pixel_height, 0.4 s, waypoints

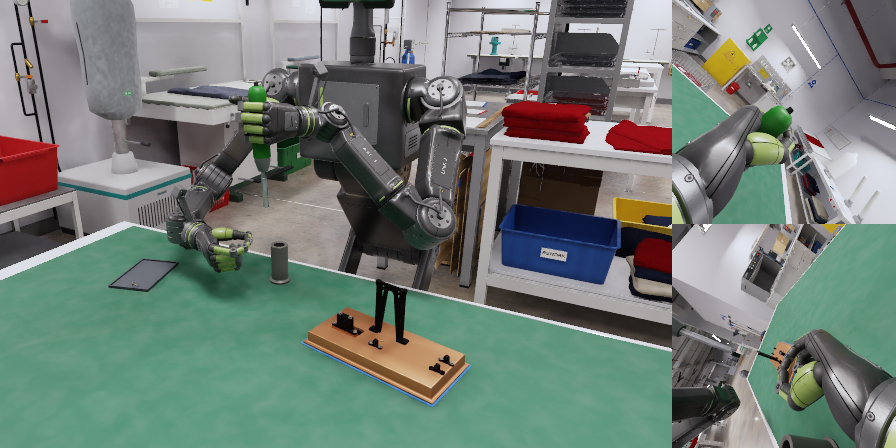R -165 431 1010, 99 -9 -9, -7 17 -98, 0, tips 18 39 106, 20 51 108, 6 44 71, -10 40 63, -21 40 57. L -201 155 989, -100 -6 -4, -4 13 99, 0, tips 35 -63 103, 20 -36 70, 5 -35 70, -9 -31 65, -21 -30 63. Base. Camera 562, 0 36 93, 100 -1 0

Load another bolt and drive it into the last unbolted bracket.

R269244136481489486500t501501500i500499499m500500499l500500500 L225109408500500499500t499498498i501492485m500489489r499487489l500490485 B500500500
